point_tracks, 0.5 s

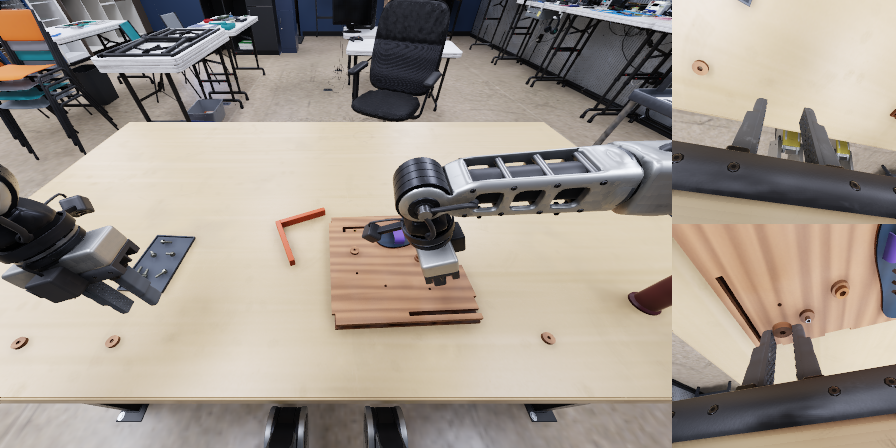R 183 88 433, 39 62 68, 0 -74 68, 19. L -303 116 364, 23 71 67, 96 -28 -3, 36. Base. Head 0 47. Camera 1217, 0 -68 -73
0: (427.8, 232.2, 0.352)
1: (439.2, 281.5, 0.420)
2: (433.1, 262.7, 0.446)
10: (57.0, 248.6, 0.284)
11: (153.4, 293.9, 0.363)
12: (118.8, 303.9, 0.365)
base: (0.000, 0.000, 0.000)
head: (0.000, 0.820)

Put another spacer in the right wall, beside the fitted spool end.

0: (418.2, 237.9, 0.362)
1: (438.6, 281.6, 0.428)
2: (433.7, 266.8, 0.449)
10: (20.4, 289.3, 0.297)
11: (112.5, 320.7, 0.389)
12: (72.8, 329.9, 0.379)
